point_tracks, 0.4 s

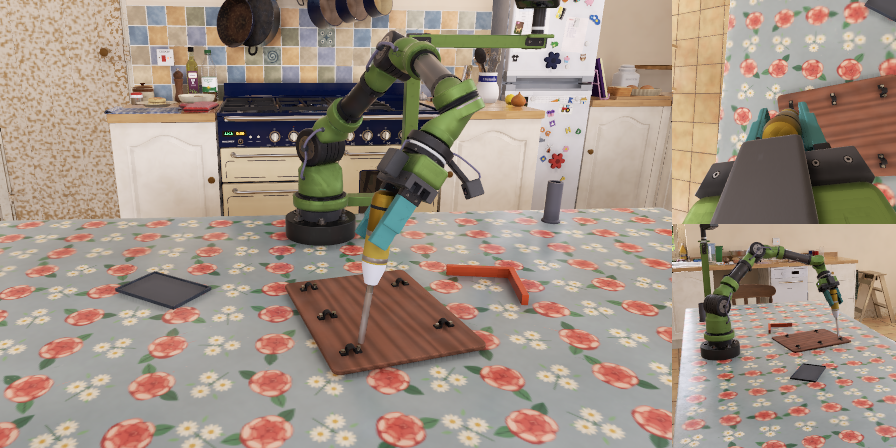R 53 14 762, -54 84 -1, -32 -20 93, 41. Camera 433, 1 -95 -31
0: (419.5, 161.0, 0.763)
1: (381.7, 238.2, 0.734)
2: (364.9, 228.9, 0.790)

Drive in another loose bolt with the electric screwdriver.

0: (420.4, 163.2, 0.765)
1: (376.3, 236.5, 0.753)
2: (370.4, 233.2, 0.773)
